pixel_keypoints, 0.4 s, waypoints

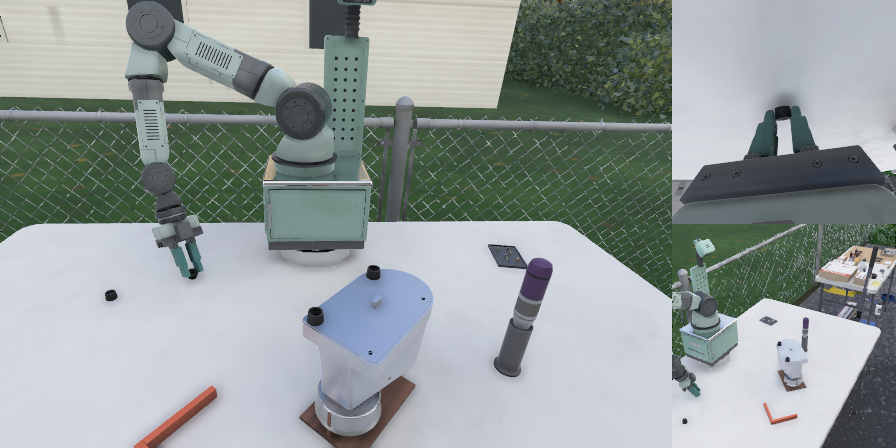R -346 109 909, 28 95 16, 68 -31 67, 22. Camera 551, 4 -89 -45

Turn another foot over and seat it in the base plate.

R346499468353569506361565489
